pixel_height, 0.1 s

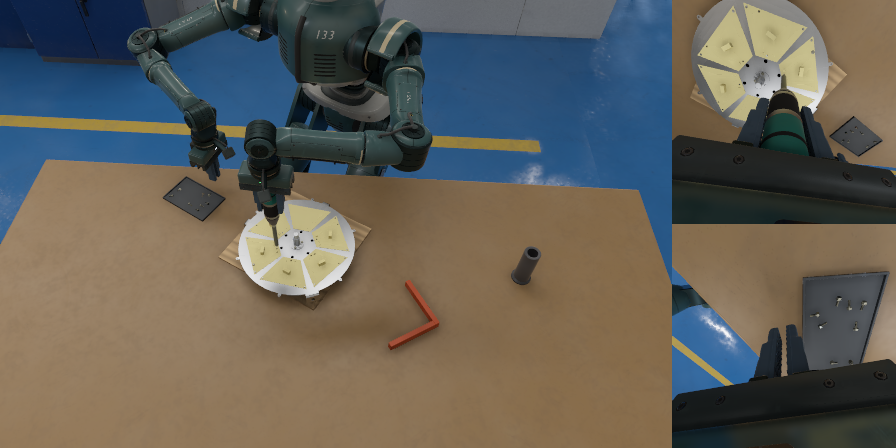R -338 1127 1033, 0 100 -1, -41 -1 -91, 8. L -148 965 787, 0 100 0, -99 0 16, 36. Base. Camera 1173, 0 80 61, 100 0 0

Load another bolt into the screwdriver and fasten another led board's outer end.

R210177046500458500501 L270205209500500500486 B500500500
